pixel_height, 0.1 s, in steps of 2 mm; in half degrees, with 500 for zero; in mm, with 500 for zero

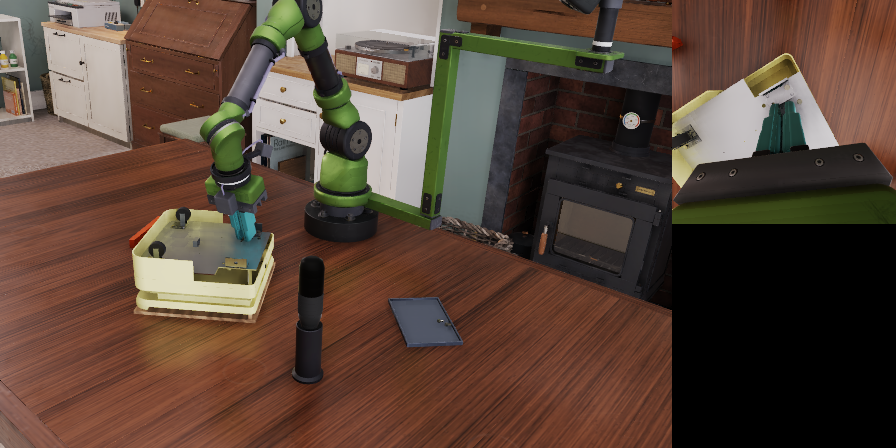R -144 500 1097, 13 95 30, 92 0 -40, 6. Camera 1362, 2 40 92, 100 -5 0

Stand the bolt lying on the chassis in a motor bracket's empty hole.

R244229432500500500494
